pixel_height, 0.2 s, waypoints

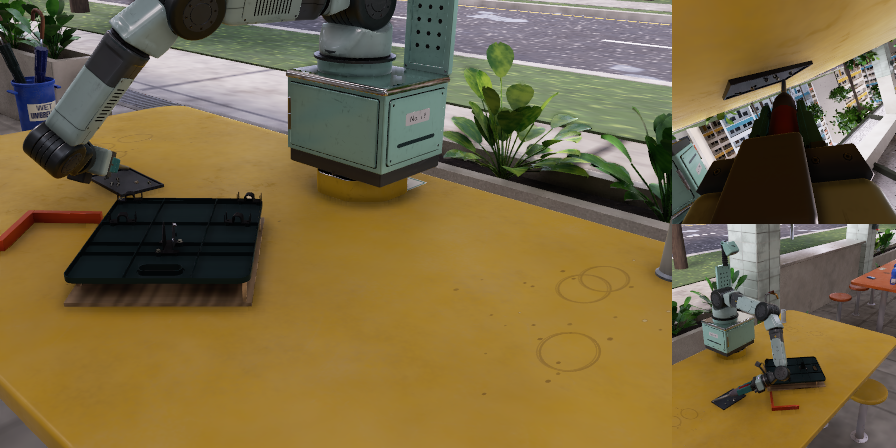R -451 415 1264, 2 39 92, -97 -21 11, 35. Camera 479, 1 39 92, 100 -2 0

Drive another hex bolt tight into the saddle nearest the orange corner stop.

R102162064500494488490
